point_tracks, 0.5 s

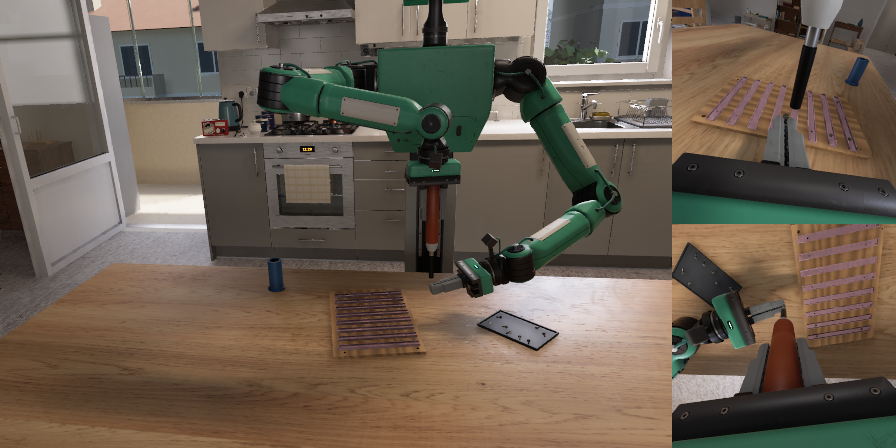R 218 -23 1118, 5 94 33, -100 6 -2, 29. L 235 153 1170, -96 28 -4, -13 -31 94, 2. Base. Camera 606, -4 -95 -32
0: (432.2, 160.9, 1.078)
1: (441.9, 212.4, 1.118)
2: (420.3, 213.6, 1.117)
10: (482.2, 273.2, 1.175)
11: (432.8, 285.3, 1.180)
12: (435.7, 289.3, 1.160)
base: (0.000, 0.000, 0.000)

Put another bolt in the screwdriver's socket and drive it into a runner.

0: (432.3, 165.2, 1.075)
1: (435.6, 217.0, 1.115)
2: (426.8, 217.5, 1.115)
10: (482.2, 273.2, 1.175)
11: (432.9, 285.5, 1.180)
12: (435.5, 289.2, 1.161)
